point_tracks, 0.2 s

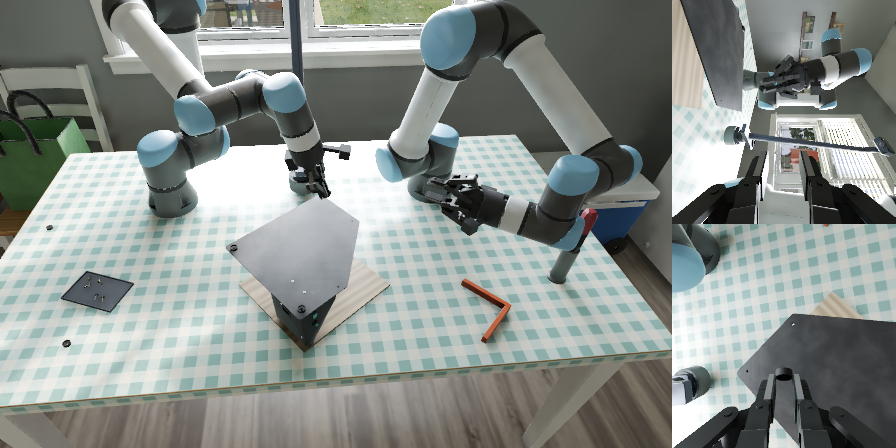R -35 -90 1037, 25 61 75, -4 78 -62, 16. L 230 -75 967, -87 -33 35, 1 -74 -68, 32. Camera 1638, 1 -74 -67
0: (306.1, 149.5, 0.946)
1: (321.2, 180.6, 1.048)
2: (320.3, 191.5, 1.025)
10: (489.5, 207.0, 0.924)
11: (438.5, 180.8, 0.949)
12: (434.6, 198.9, 0.984)

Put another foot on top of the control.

0: (315.5, 147.7, 0.962)
1: (322.0, 180.3, 1.064)
2: (320.7, 188.9, 1.046)
10: (508.9, 206.1, 0.924)
11: (457.6, 179.6, 0.950)
12: (453.0, 197.7, 0.985)
